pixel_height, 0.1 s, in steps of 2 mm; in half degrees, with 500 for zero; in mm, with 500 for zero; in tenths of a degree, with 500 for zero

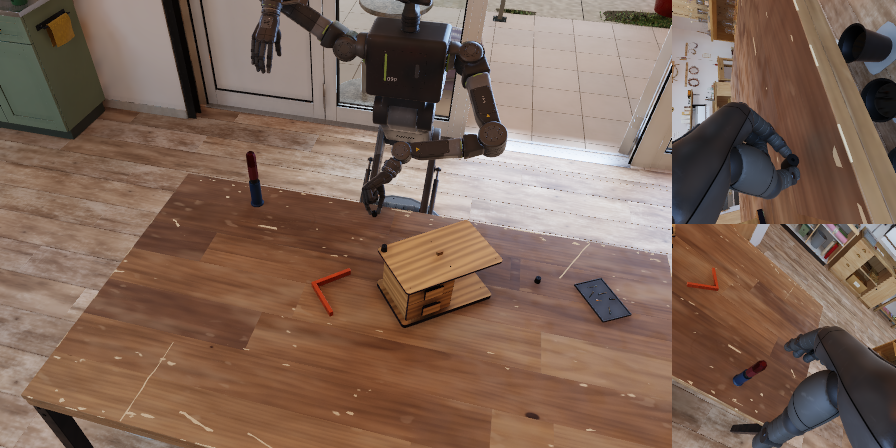R -210 820 1638, 0 100 0, -26 0 -97, 96, tips 15 -12 123, 21 106 124, 4 106 125, -13 107 122, -28 104 102. L 122 1273 1419, 5 78 -62, 100 0 7, 4, tips 15 -33 125, 15 -60 126, 7 -44 67, -10 -42 59, -21 -41 54. Base. Camera 2065, -1 69 73, 100 1 0

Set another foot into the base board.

R272060623t500500500 L379201410511491502496t501493498i501508498m500500500r500501500l500500500 B500500500
